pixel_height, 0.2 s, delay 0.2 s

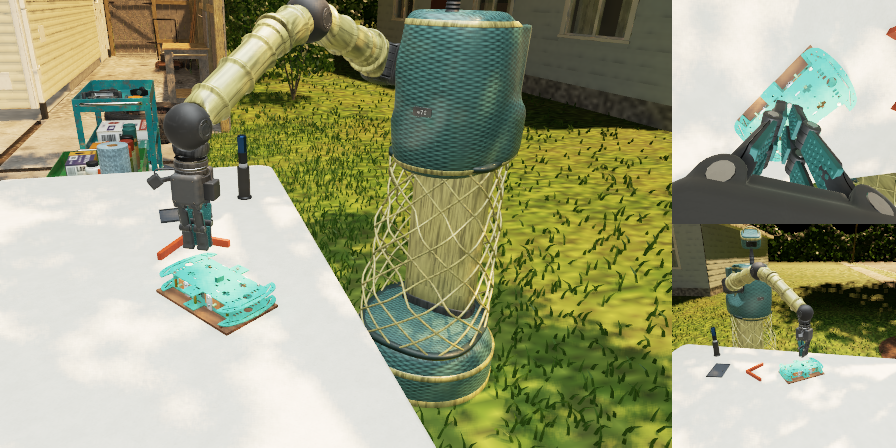R -268 448 933, -1 100 0, 18 0 98, 6. Base. Camera 599, 1 40 92, 100 -3 0

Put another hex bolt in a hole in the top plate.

R204244153500498505494 B500500500
